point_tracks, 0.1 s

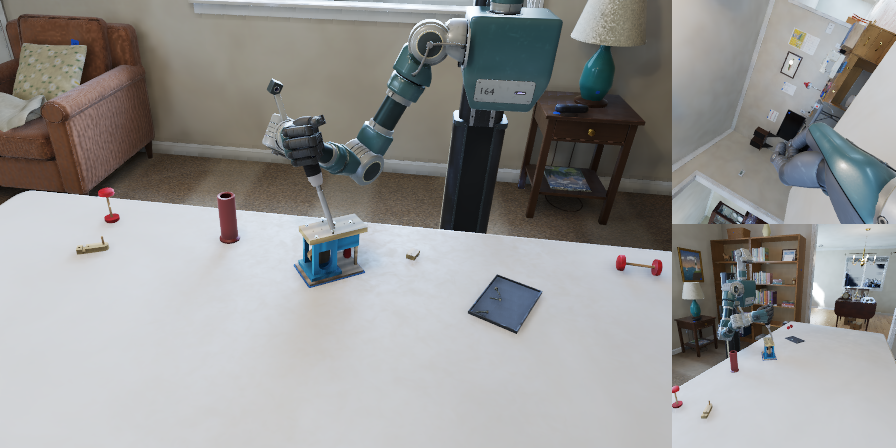R -9 -167 948, 84 0 -55, -51 38 -77, 0, tips 36 65 102, 20 41 66, 5 39 66, -10 34 66, -22 30 63. Base. Camera 662, 1 -86 -51
0: (277.9, 135.8, 1.014)
1: (333.0, 128.1, 0.956)
2: (327.2, 130.8, 0.940)
3: (0.036, 0.065, 0.102)
4: (0.020, 0.041, 0.066)
5: (0.005, 0.039, 0.066)
6: (-0.010, 0.034, 0.066)
7: (-0.022, 0.030, 0.063)
base: (0.000, 0.000, 0.000)

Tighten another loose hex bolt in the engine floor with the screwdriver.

0: (278.2, 135.6, 1.013)
1: (333.5, 128.1, 0.955)
2: (327.7, 130.9, 0.940)
3: (0.034, 0.068, 0.100)
4: (0.021, 0.046, 0.056)
5: (0.005, 0.044, 0.054)
6: (-0.010, 0.040, 0.047)
7: (-0.022, 0.040, 0.046)
